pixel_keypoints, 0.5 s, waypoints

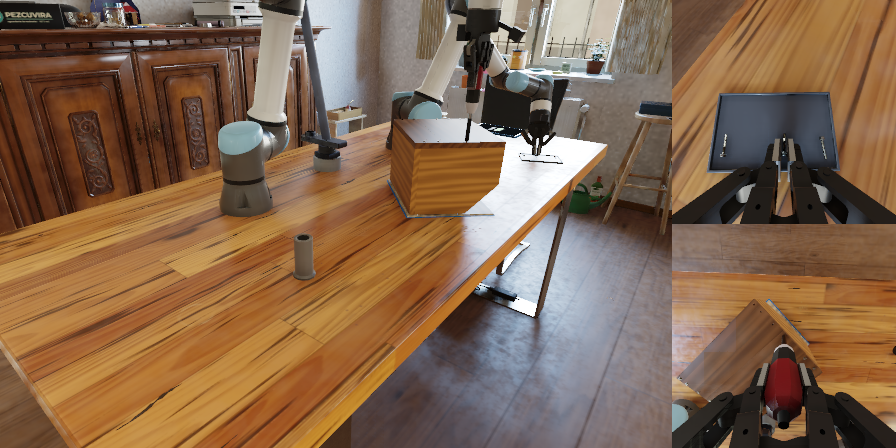R 338 -353 1045, 0 91 42, -61 33 -71, 30. L 791 -295 1698, -14 98 -11, -97 -11 23, 6. Camera 489, 1 -90 -43

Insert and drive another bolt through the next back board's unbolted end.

R645190490641272487635274494 L701337488696381489700380490
